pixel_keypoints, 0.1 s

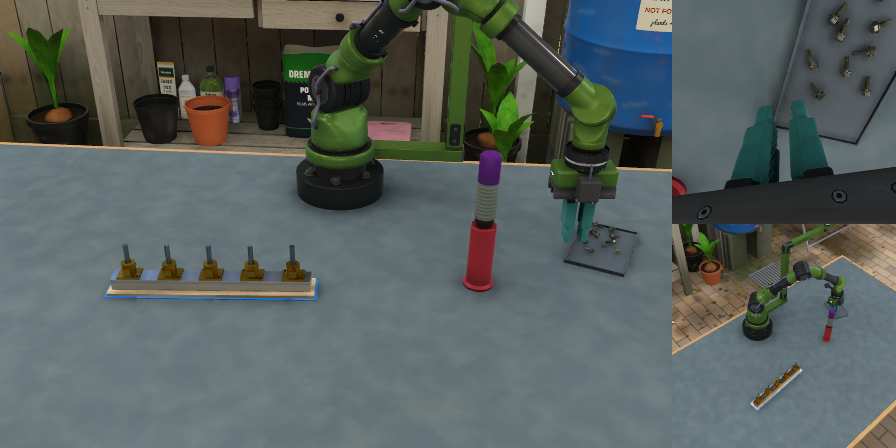R 394 13 1227, 2 87 49, 100 0 -5, 15. Camera 668, -1 -87 -50

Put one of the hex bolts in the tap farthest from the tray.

R749405496729506492748501499
